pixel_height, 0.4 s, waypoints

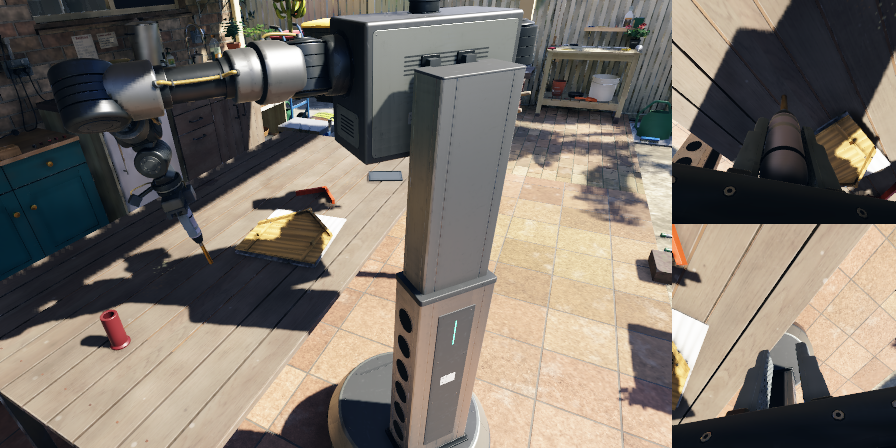R 185 530 1374, 0 100 0, 93 0 38, 25. L -395 541 907, 18 98 11, -25 -6 97, 32. Base. Camera 767, -2 51 86, 100 4 0

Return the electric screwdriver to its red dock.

R393150237 L133242250492500512468 B500500500
